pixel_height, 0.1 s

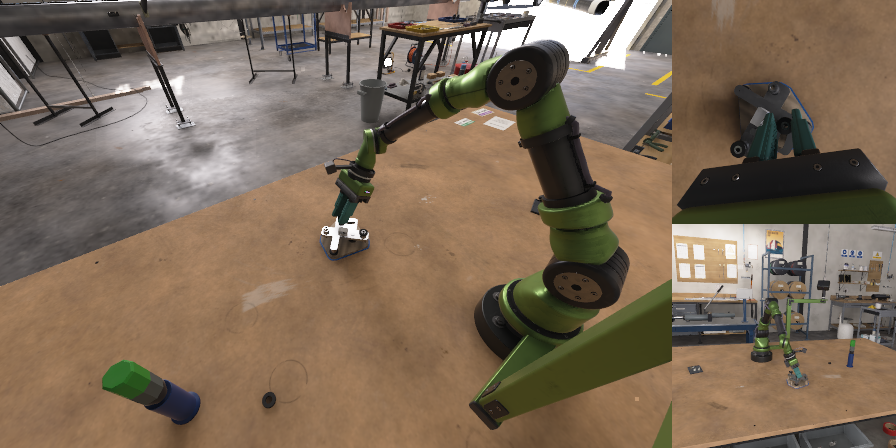R 13 482 521, -36 91 -22, -52 0 86, 23. Camera 550, 0 70 71, 100 0 0

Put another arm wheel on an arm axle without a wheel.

R340215067500500500494
